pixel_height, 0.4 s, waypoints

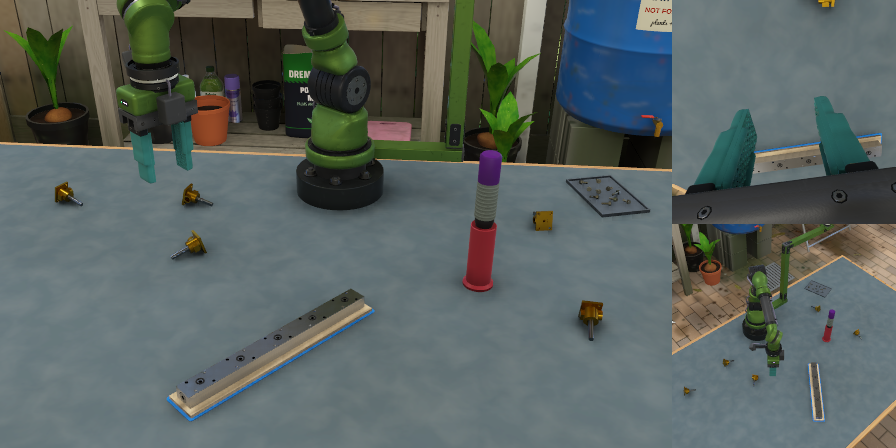R -245 452 959, 0 100 0, 72 0 69, 50. Camera 668, 0 50 87, 100 1 0

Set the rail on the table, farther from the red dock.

R202213169499436500500
